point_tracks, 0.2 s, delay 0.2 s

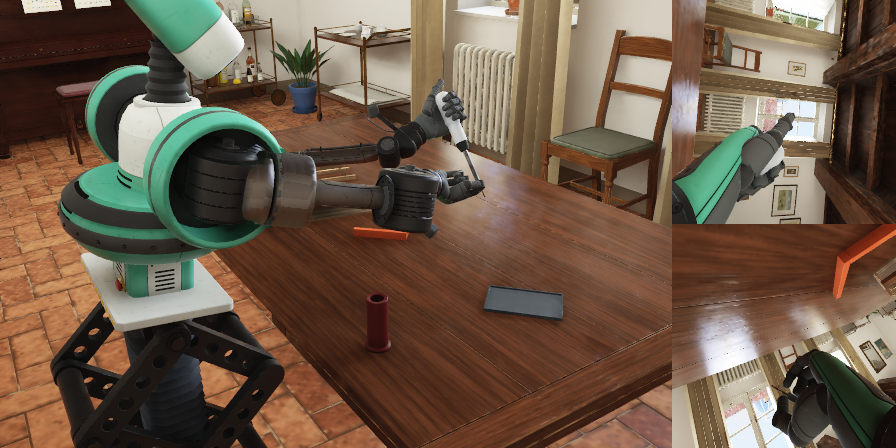R 332 -83 1475, 97 -18 13, -10 20 98, 4, tips 17 33 106, 18 61 108, 7 44 74, -10 40 66, -21 39 59. L 285 -305 1473, 66 -59 -46, -45 18 -88, 0, tips 69 -94 79, 21 -34 76, 5 -28 64, -11 -27 61, -26 -30 66. Base. Camera 706, -4 -91 -41
0: (431.6, 195.8, 1.459)
1: (484.2, 185.0, 1.463)
2: (480.8, 187.7, 1.487)
3: (0.017, 0.033, 0.106)
4: (0.018, 0.061, 0.108)
5: (0.007, 0.044, 0.074)
6: (-0.010, 0.040, 0.066)
7: (-0.021, 0.039, 0.059)
10: (423.1, 122.8, 1.529)
11: (460.4, 87.4, 1.465)
12: (462.9, 87.4, 1.482)
13: (0.069, -0.094, 0.079)
14: (0.021, -0.034, 0.076)
15: (0.005, -0.028, 0.064)
16: (-0.011, -0.027, 0.061)
17: (-0.026, -0.030, 0.066)
base: (0.000, 0.000, 0.000)

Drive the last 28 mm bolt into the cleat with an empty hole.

0: (428.9, 196.9, 1.442)
1: (483.1, 190.8, 1.443)
2: (479.6, 192.9, 1.467)
10: (418.7, 114.2, 1.534)
11: (456.1, 78.8, 1.470)
12: (458.5, 78.9, 1.488)
13: (0.064, -0.095, 0.080)
14: (0.021, -0.034, 0.070)
15: (0.005, -0.031, 0.059)
16: (-0.011, -0.028, 0.057)
17: (-0.026, -0.031, 0.061)
